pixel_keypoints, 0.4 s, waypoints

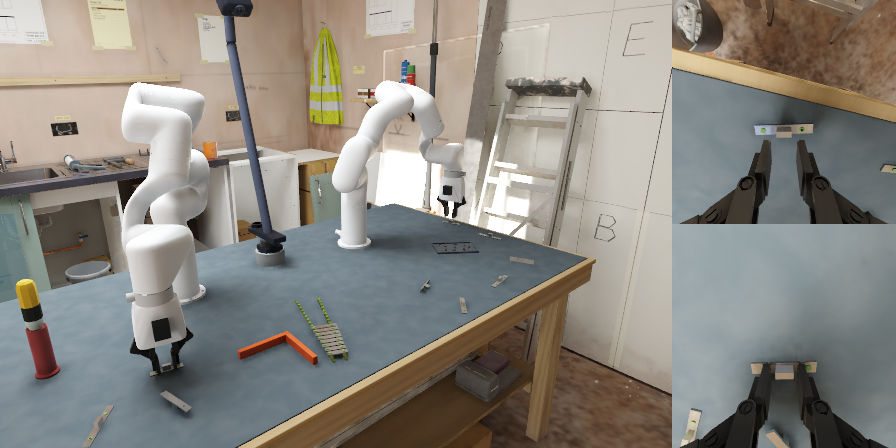R -372 297 991, 3 95 32, 89 -17 43, 27. L 483 -54 1914, 2 95 31, 79 18 -59, 27. Camera 613, -2 -95 -31

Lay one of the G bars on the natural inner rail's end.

R322629500321705503338697497 L614438500
